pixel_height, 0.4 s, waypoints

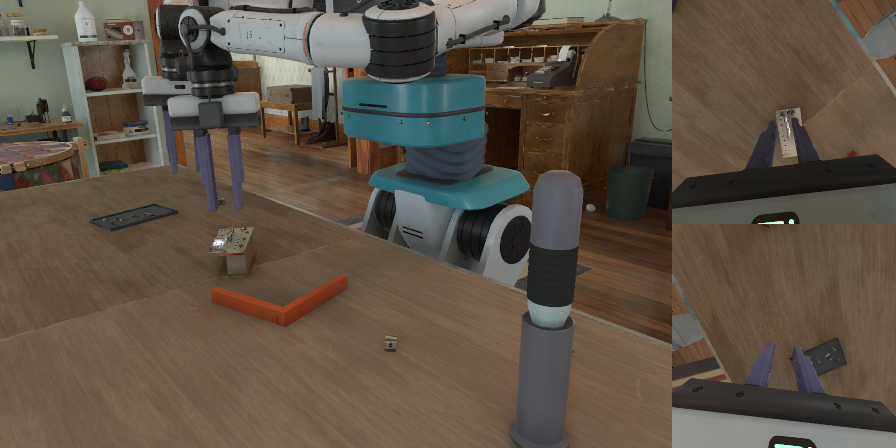R -298 209 1066, -7 100 6, -98 -5 -21, 34. L -184 229 855, 0 100 -1, 100 0 2, 29. Base. Camera 323, -1 30 95, 100 5 0

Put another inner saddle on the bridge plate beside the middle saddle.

R209171083523450512504 L246198113500500500500 B500500500
